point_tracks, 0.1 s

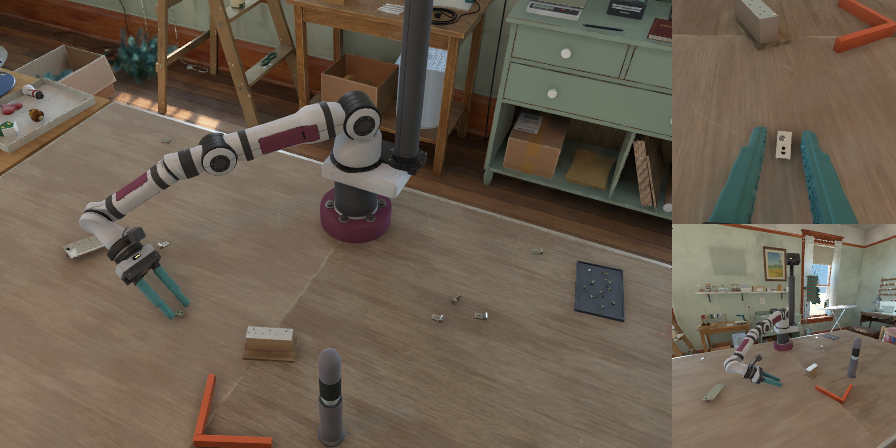R -325 169 1224, 67 74 -3, -61 53 -59, 29. Camera 1718, -1 -75 -67
0: (136.5, 262.4, 1.228)
1: (184.6, 298.7, 1.238)
2: (166.2, 313.4, 1.209)

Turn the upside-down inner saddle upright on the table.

0: (138.3, 265.6, 1.232)
1: (186.1, 301.9, 1.242)
2: (167.7, 316.6, 1.213)
